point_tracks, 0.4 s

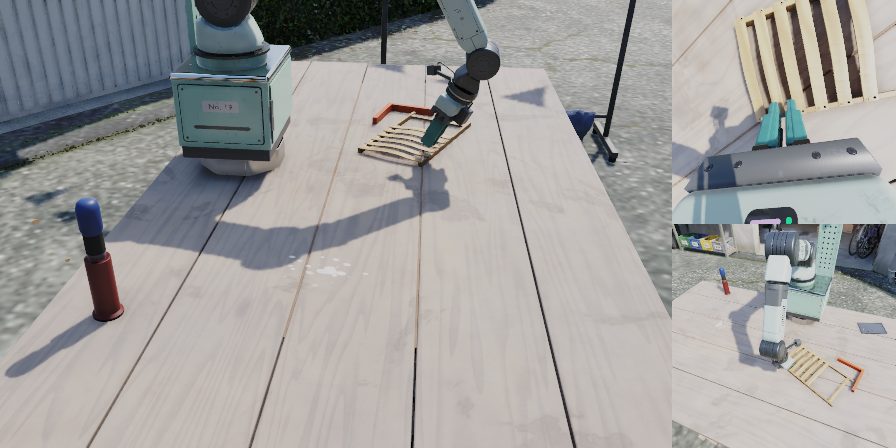R 218 -197 1565, -42 69 58, 55 -31 77, 11. Camera 634, 0 -88 -48
0: (456.2, 96.8, 1.496)
1: (425.9, 139.7, 1.553)
2: (431.8, 136.9, 1.577)

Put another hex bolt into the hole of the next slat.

0: (424.8, 77.2, 1.567)
1: (396.7, 121.5, 1.602)
2: (404.4, 122.3, 1.628)
